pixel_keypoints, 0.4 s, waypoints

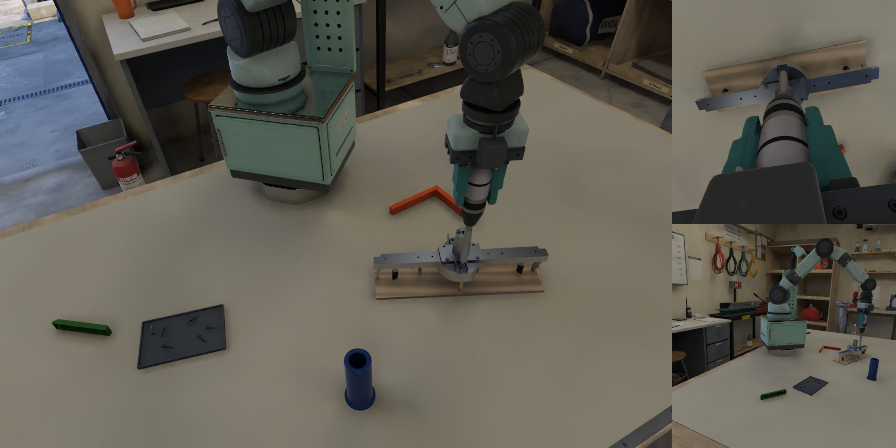R 206 -45 666, 7 73 68, -100 5 5, 36. Camera 670, -7 -73 -68

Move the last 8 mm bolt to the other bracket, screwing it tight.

R648349506643454507629455504
